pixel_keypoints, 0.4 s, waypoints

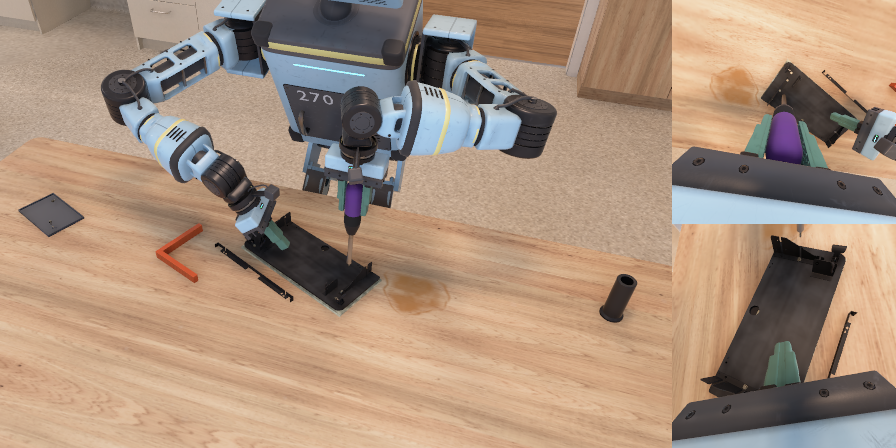R -120 43 1318, 56 69 45, -17 63 -76, 0. L 34 -35 1144, -4 76 65, -95 -23 21, 34. Base. Camera 942, 1 -76 -65

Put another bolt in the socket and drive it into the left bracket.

R419481508451532512449540512 L533403540519472536541479537
